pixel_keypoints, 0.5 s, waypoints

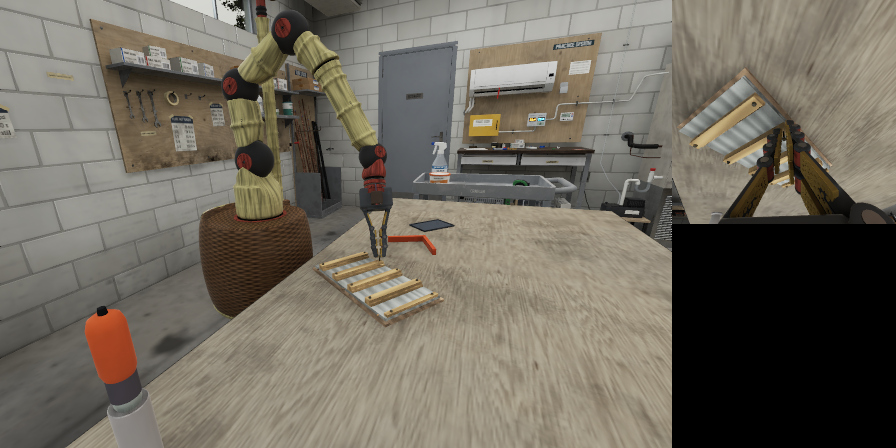R 122 76 854, 5 99 -12, 100 -6 -5, 6. Base. Camera 1141, -3 -95 -29

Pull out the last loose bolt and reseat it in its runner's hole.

R539478501536541502548540501
